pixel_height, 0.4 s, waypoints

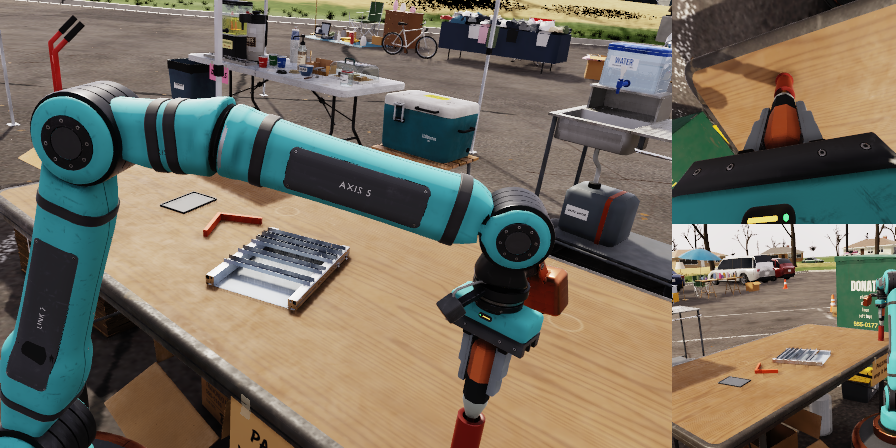R 234 480 615, -1 100 -1, -71 0 70, 34. Base. Camera 659, 3 40 92, 100 -8 0

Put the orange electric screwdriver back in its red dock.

R478382170500500497490 B500499500
